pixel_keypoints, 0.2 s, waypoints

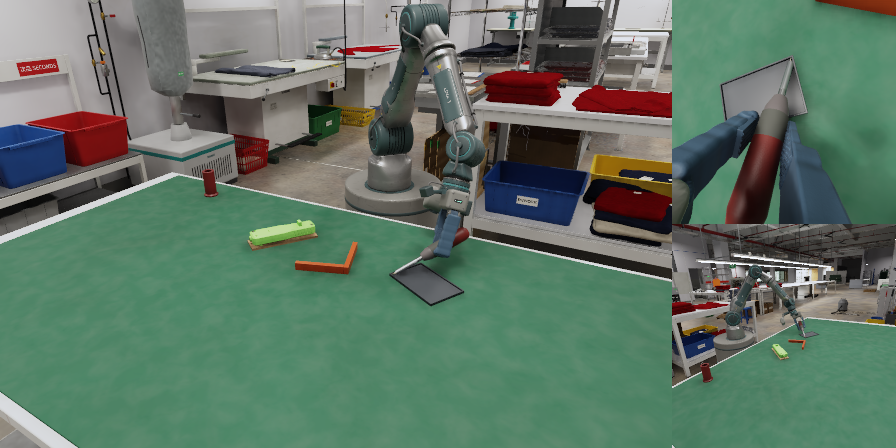R 243 66 1121, -25 97 6, 0 -6 100, 32. Base. Camera 588, -2 -90 -43

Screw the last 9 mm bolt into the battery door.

R612466494601540510596534498 B500500500
